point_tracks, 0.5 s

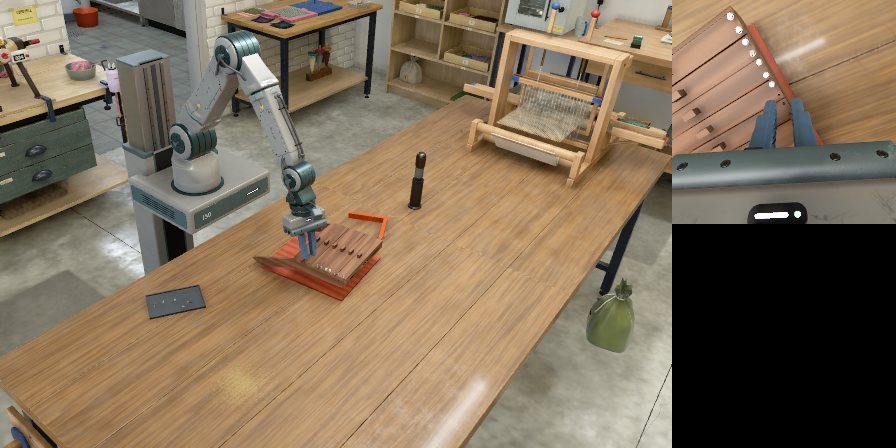R -75 79 1660, 10 91 40, -83 30 -47, 15. Base. Camera 1863, 4 -83 -55
0: (302.5, 211.7, 1.612)
1: (313.2, 249.5, 1.668)
2: (302.4, 253.6, 1.651)
base: (0.000, 0.000, 0.000)

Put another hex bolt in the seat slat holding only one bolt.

0: (283.6, 209.8, 1.574)
1: (288.5, 243.8, 1.652)
2: (280.6, 249.2, 1.631)
